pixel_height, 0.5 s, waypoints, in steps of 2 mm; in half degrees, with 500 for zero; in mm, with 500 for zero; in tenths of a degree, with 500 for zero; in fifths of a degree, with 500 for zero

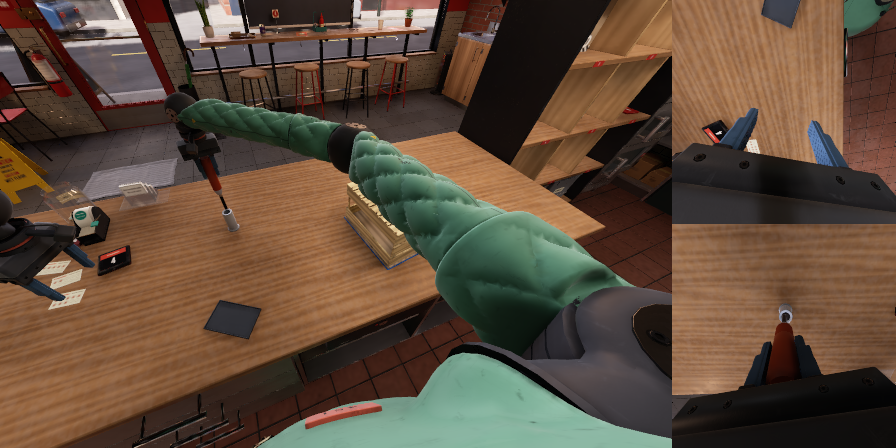R -427 482 698, 1 100 -1, -85 0 -52, 30. L -566 462 273, 0 100 0, -7 0 -100, 70. Base. Head -21 46. Camera 1524, 1 72 69, 100 -1 0

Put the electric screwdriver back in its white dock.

R208172519500500501490 L071278531 B500500500
